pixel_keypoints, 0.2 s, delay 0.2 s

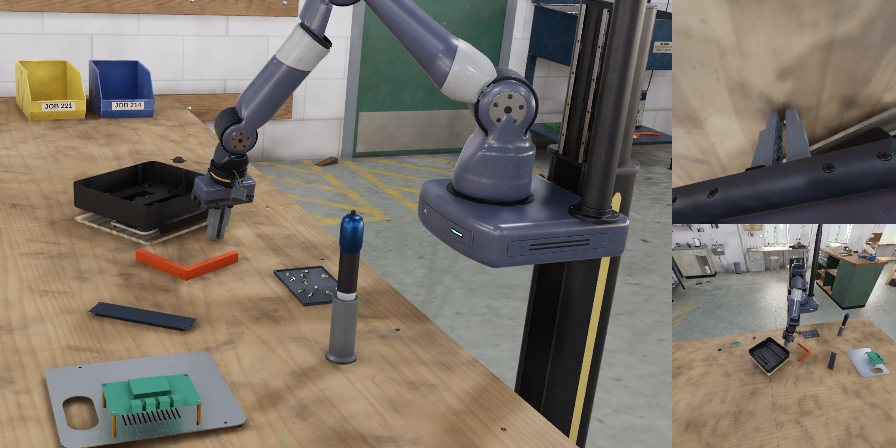R -234 16 1840, -23 83 50, -79 15 -60, 8. Base. Camera 664, 8 -94 -33

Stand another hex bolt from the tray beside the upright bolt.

R390430499389507502371511497 B500500500
